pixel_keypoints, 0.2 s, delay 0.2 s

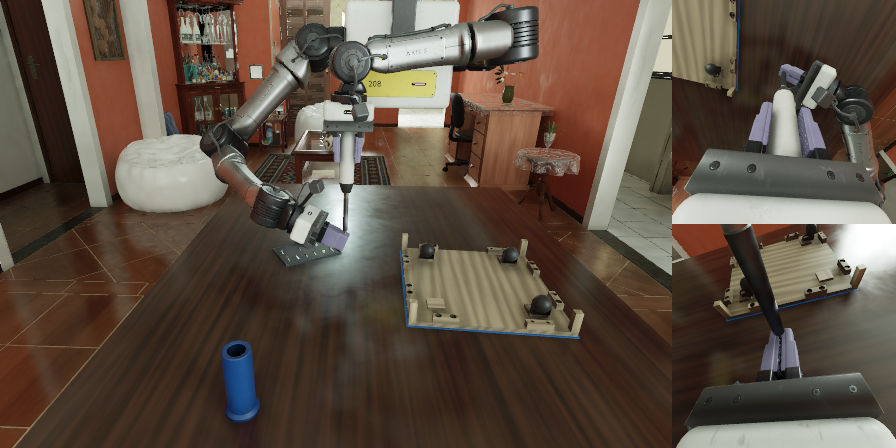R 12 36 896, 91 42 -1, -19 38 -91, 1. L 23 -138 821, -2 93 37, -100 -2 1, 30. Base. Camera 466, 1 -92 -39

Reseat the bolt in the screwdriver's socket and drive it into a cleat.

R454490496505520496503525503 L512303500505397500515396500 B500500500
